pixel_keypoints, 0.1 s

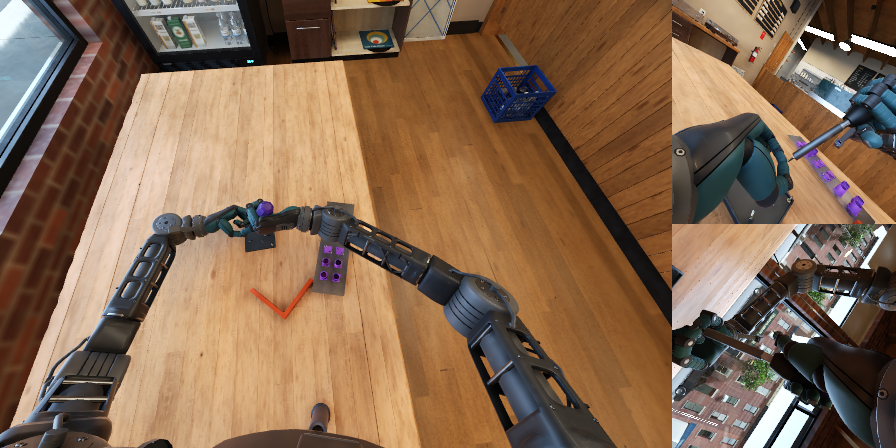R -221 -58 564, -75 -66 12, -63 63 -47, 0, tips 66 95 79, 21 30 72, 5 27 64, -12 29 63. L -245 16 695, 86 47 17, -41 86 -32, 0, tips 18 -40 106, 19 -50 107, 6 -45 63, -10 -44 55. Base. Head 7 66. Camera 706, 0 -41 -91

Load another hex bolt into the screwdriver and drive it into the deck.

R445511493413459494406466494t499500501i500500495m500503496r500503496 L381478500417510500420502500t500497498i501504498m500500500r500500500 B500500500
